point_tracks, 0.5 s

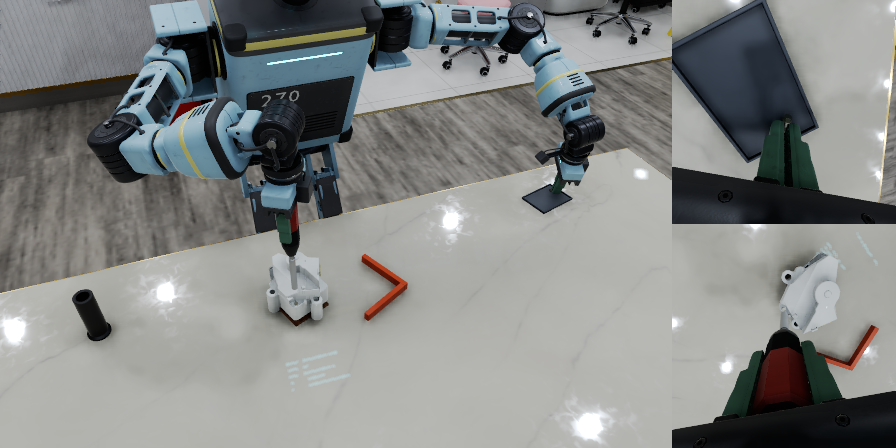R -85 8 949, 1 74 67, 19 -66 73, 33. L 609 -99 1453, 2 61 80, 10 -79 60, 3. Camera 910, 0 -75 -67
0: (282.6, 173.9, 0.869)
1: (283.7, 237.7, 0.930)
2: (291.3, 218.0, 0.968)
10: (570.7, 156.4, 1.357)
11: (555.4, 184.0, 1.460)
12: (556.7, 190.3, 1.446)

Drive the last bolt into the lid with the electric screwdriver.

0: (282.7, 173.2, 0.868)
1: (284.8, 234.6, 0.934)
2: (290.5, 219.8, 0.963)
10: (571.2, 157.4, 1.353)
11: (555.8, 185.5, 1.454)
12: (557.0, 190.9, 1.442)
